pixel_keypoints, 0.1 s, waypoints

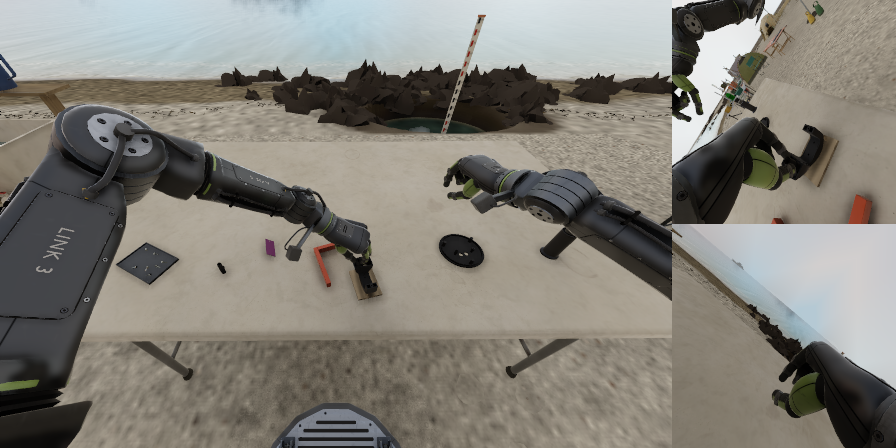R 272 -84 565, -12 27 95, -22 -95 24, 5, tips 15 33 124, 16 62 125, 6 44 74, -10 41 66, -21 39 59. L 56 92 616, 22 57 79, -94 -8 33, 0, tips 16 -36 125, 16 -58 126, 6 -44 70, -10 -41 62, -22 -40 56. Base. Head 0 45. Camera 584, 0 -71 -71

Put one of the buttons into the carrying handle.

R649408500615455498610437501t500500500i499500500m500500500r500500499l500500500 L519506513520548501524550506t500495499i501504499m500500500l500500500 B500500500 E501500
